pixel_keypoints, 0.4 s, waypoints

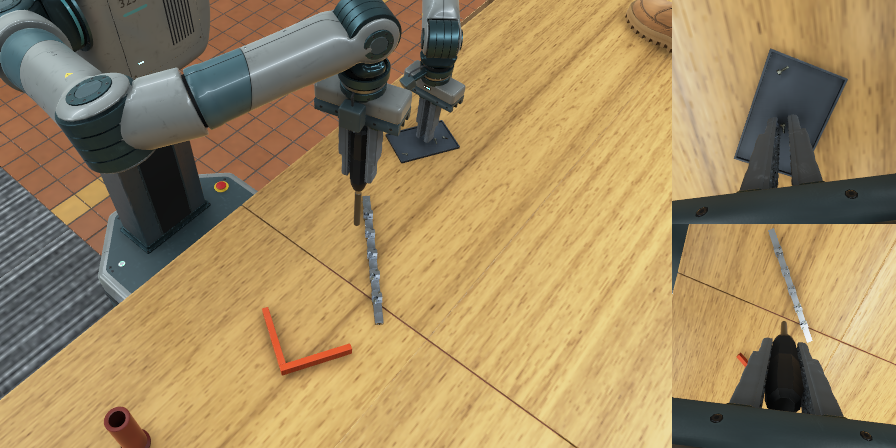R 37 -86 962, 0 61 79, 90 35 -26, 28. L 206 -208 1413, -1 61 79, -75 -53 40, 11. Base. Camera 1020, 0 -61 -79

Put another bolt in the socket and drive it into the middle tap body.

R525330499510410498533422500 L594312508582367507593376507 B500500500
